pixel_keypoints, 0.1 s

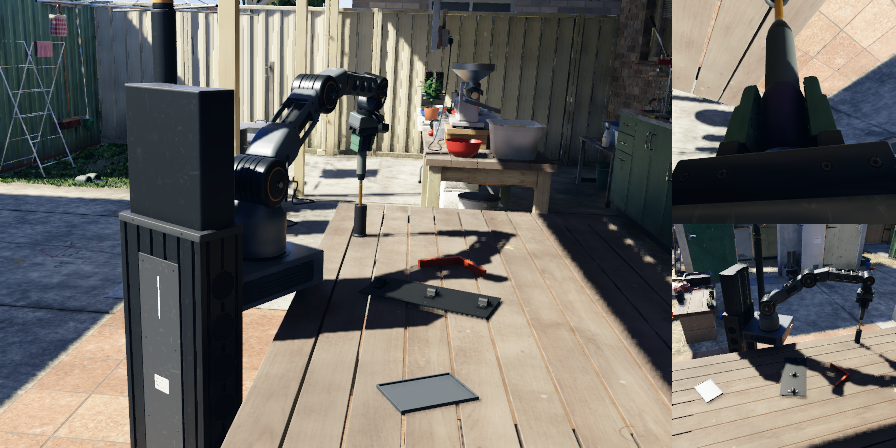R 78 -237 2099, -16 89 42, -78 14 -61, 34. Base. Camera 571, 3 -97 -25

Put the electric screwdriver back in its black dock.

R531333501527388496522389506 B500500500
